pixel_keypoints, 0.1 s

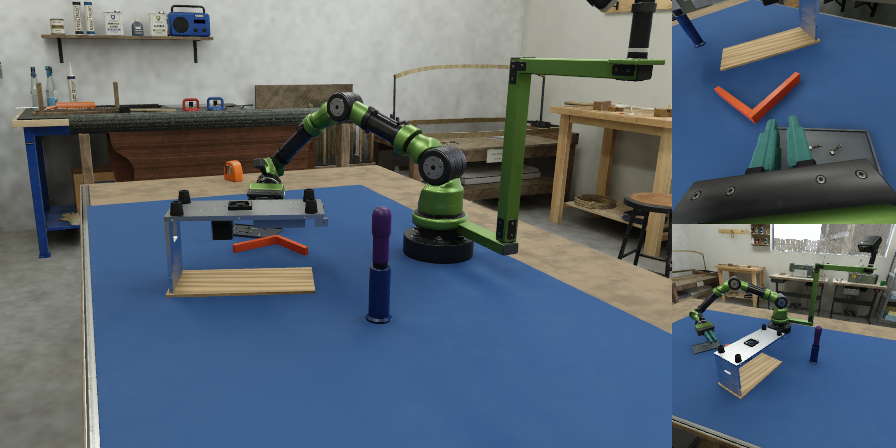R -198 -11 1610, -8 70 -71, -100 -3 8, 14. Camera 473, 1 -96 -27

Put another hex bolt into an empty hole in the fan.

R431452501431497502418496502
